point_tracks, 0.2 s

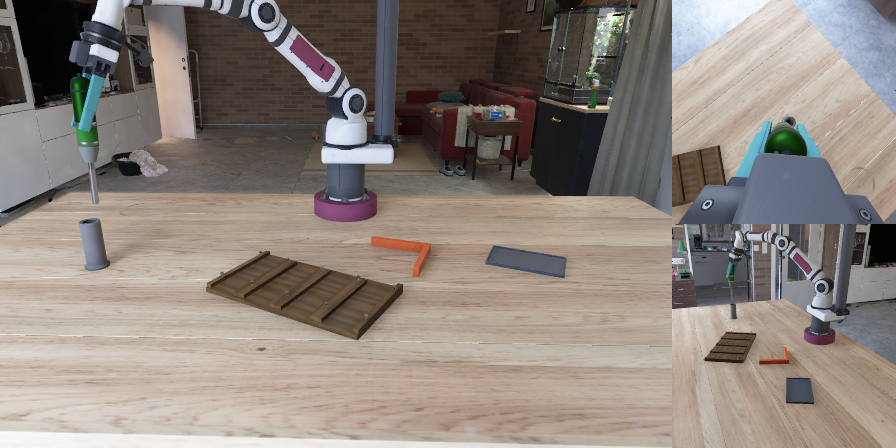R -460 -184 863, -29 95 7, -68 -26 69, 36. Camera 410, 0 -94 -34
0: (97.4, 56.6, 0.854)
1: (85.6, 123.3, 0.844)
2: (76.1, 119.9, 0.883)

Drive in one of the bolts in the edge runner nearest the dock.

0: (117.4, 54.3, 0.835)
1: (105.1, 122.5, 0.830)
2: (97.6, 119.7, 0.863)
